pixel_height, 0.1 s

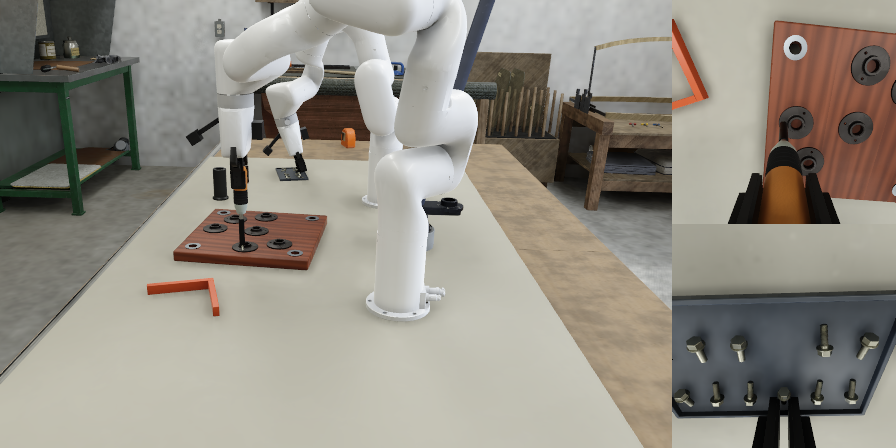R -110 533 2049, 29 96 5, -17 0 99, 6. L -202 361 1289, 2 100 1, 3 -1 100, 31. Camera 565, 1 34 94, 100 -2 0

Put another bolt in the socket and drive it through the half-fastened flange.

R300164030500500500502 L239175203500500500488
